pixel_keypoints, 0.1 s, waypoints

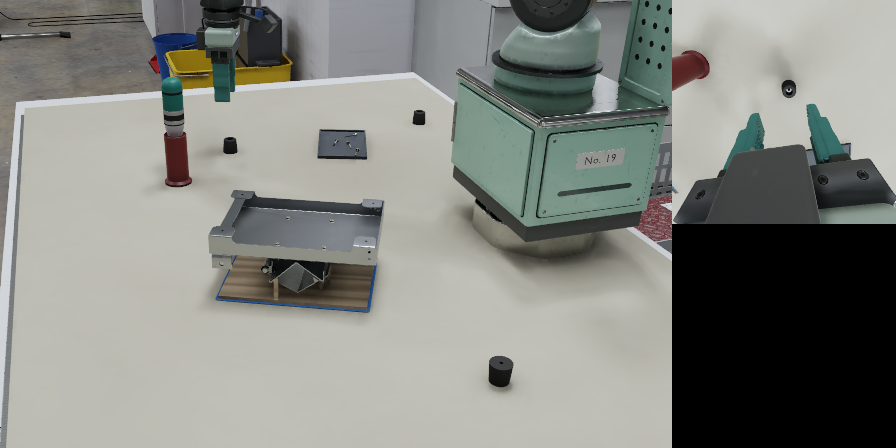R -209 -252 1525, -2 89 45, 4 -45 89, 52. Camera 591, 2 -89 -45

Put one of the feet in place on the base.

R394239520390341518396322521
